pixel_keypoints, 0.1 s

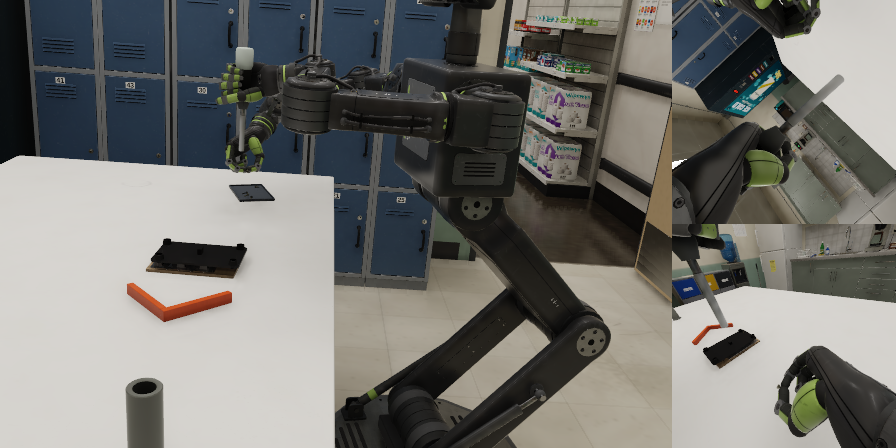R -214 -118 1577, 19 92 -35, -93 5 -37, 0, tips 18 40 106, 19 53 107, 6 44 64, -10 42 58, -22 41 52. L -252 -276 1367, -82 17 -54, 56 14 -82, 0, tips 35 -66 101, 20 -37 69, 5 -36 69, -9 -31 66, -21 -29 65. Base. Camera 507, 7 -95 -31

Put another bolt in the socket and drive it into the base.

R400363499413423493405423493t500503498i501497499m500500500r500500500l500500500 L429295500381301500377301500t499496497i502492487m500493488r499489483l498489481 B500500500
